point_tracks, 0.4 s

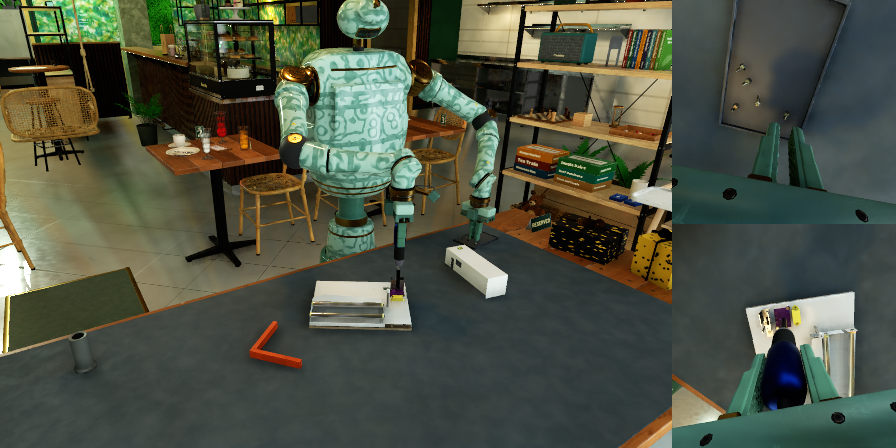R 175 43 1310, 0 92 38, 3 38 -92, 35. L 497 45 1706, -3 93 37, 66 29 -69, 11. Base. Camera 1505, 0 -92 -39
0: (400.8, 197.4, 1.264)
1: (397.0, 234.5, 1.335)
2: (400.1, 242.6, 1.285)
10: (477.9, 204.1, 1.662)
11: (477.1, 236.9, 1.696)
12: (469.6, 234.2, 1.717)
base: (0.000, 0.000, 0.000)

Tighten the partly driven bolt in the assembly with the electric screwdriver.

0: (393.9, 196.1, 1.279)
1: (390.6, 233.4, 1.346)
2: (392.8, 240.0, 1.305)
10: (477.9, 204.0, 1.662)
11: (477.1, 236.9, 1.696)
12: (469.5, 234.1, 1.717)
